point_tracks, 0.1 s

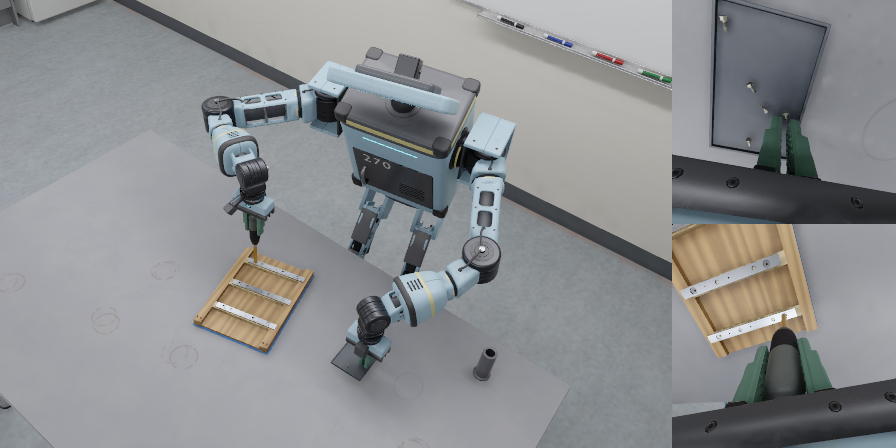R -236 12 1789, -6 71 70, -88 -37 29, 31. L 78 371 1675, -7 71 70, 82 44 -37, 7. Base. Camera 2212, 7 -71 -70
0: (251.9, 196.4, 1.705)
1: (260.7, 230.4, 1.781)
2: (245.9, 224.0, 1.796)
10: (368.7, 334.5, 1.591)
11: (368.1, 363.1, 1.670)
12: (359.7, 357.9, 1.680)
base: (0.000, 0.000, 0.000)

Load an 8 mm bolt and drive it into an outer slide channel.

0: (252.0, 198.0, 1.709)
1: (256.2, 229.9, 1.790)
2: (250.4, 227.4, 1.796)
10: (368.6, 334.6, 1.591)
11: (368.3, 363.4, 1.670)
12: (359.5, 357.8, 1.680)
